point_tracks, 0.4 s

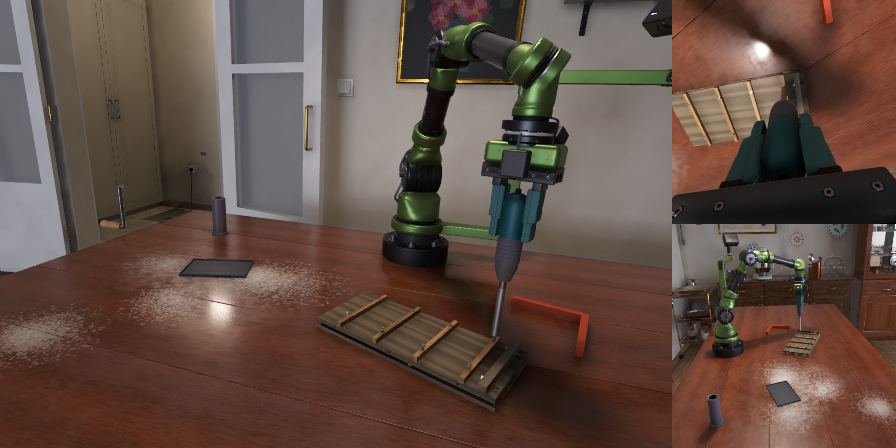R 253 8 585, -5 96 26, 76 21 -61, 34. Camera 371, 3 -96 -27
0: (525.4, 143.5, 0.554)
1: (492.3, 224.5, 0.602)
2: (530.9, 232.5, 0.569)

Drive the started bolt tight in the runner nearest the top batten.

0: (524.8, 147.1, 0.556)
1: (495.3, 228.3, 0.600)
2: (526.5, 234.9, 0.573)
